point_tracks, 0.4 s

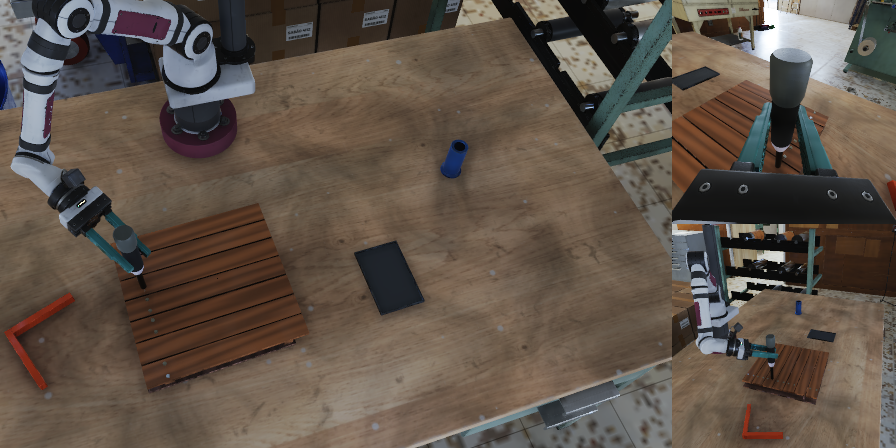R -348 59 1153, 73 69 1, -61 65 -45, 29. Camera 1210, 8 -52 -85
0: (83.9, 209.5, 1.152)
1: (144.8, 247.6, 1.164)
2: (123.8, 266.6, 1.142)

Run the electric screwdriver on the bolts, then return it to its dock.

0: (83.9, 209.0, 1.151)
1: (138.8, 252.6, 1.157)
2: (130.0, 260.5, 1.148)
